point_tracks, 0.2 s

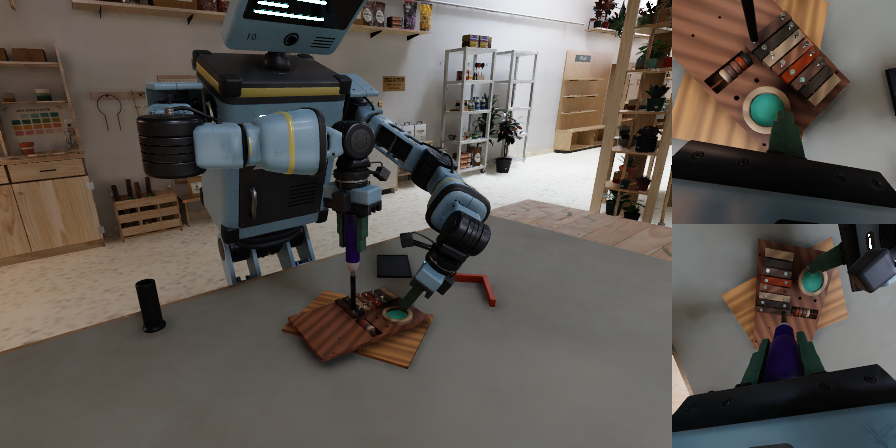R 34 39 774, 3 95 31, 78 18 -60, 34. L 155 173 827, -45 74 49, 44 -29 85, 0. Base. Camera 472, -3 -95 -31
0: (350.6, 184.5, 0.736)
1: (341.2, 239.2, 0.790)
2: (362.4, 244.6, 0.758)
10: (437.2, 264.0, 0.767)
11: (406.7, 299.6, 0.835)
12: (404.1, 303.9, 0.818)
base: (0.000, 0.000, 0.000)

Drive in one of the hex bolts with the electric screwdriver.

0: (350.4, 184.3, 0.734)
1: (343.7, 239.7, 0.784)
2: (359.5, 243.7, 0.760)
10: (436.7, 267.1, 0.771)
11: (406.6, 302.4, 0.839)
12: (404.0, 306.8, 0.822)
